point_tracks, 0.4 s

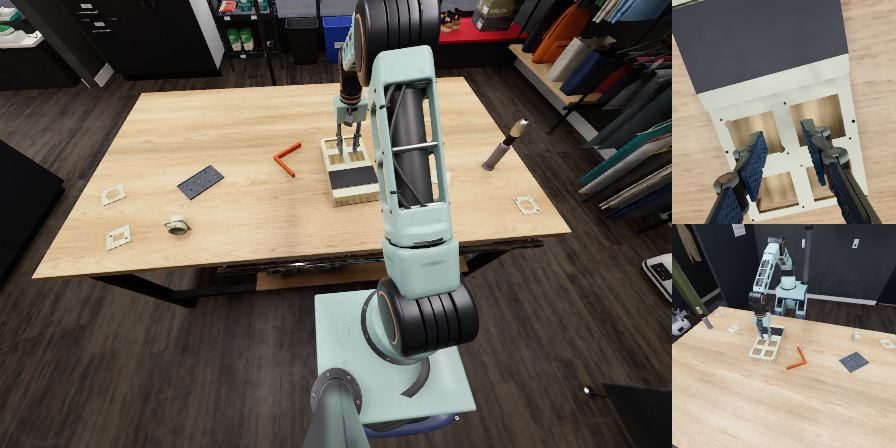R 43 -279 821, 0 50 86, -98 17 -10, 40. Base. Camera 1424, 0 -50 -87
0: (348.5, 117.0, 0.718)
1: (354.8, 145.7, 0.824)
2: (338.8, 148.0, 0.819)
base: (0.000, 0.000, 0.000)

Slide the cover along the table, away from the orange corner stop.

0: (348.5, 127.1, 0.739)
1: (354.7, 153.9, 0.845)
2: (339.2, 156.1, 0.840)
